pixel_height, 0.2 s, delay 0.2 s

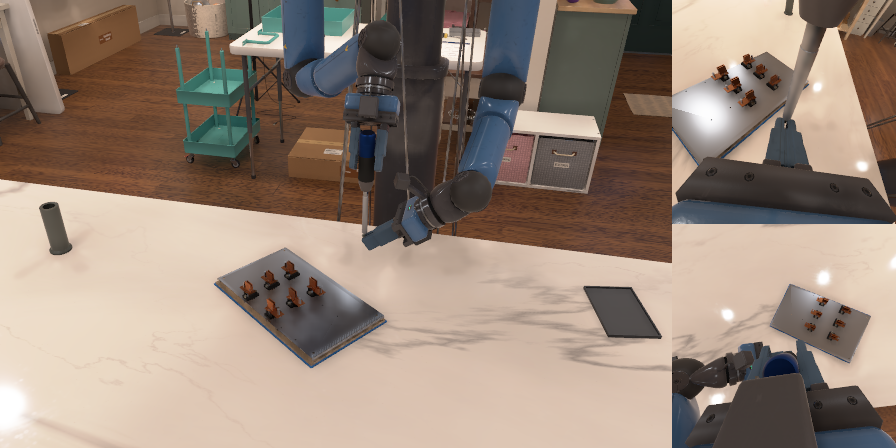R 55 473 992, -11 85 -51, -97 1 24, 35. L 69 645 1001, -79 59 18, 23 1 97, 3. Camera 747, 0 52 85, 100 0 0

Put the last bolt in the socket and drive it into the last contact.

R364166267500500500465 L370239102500500500503
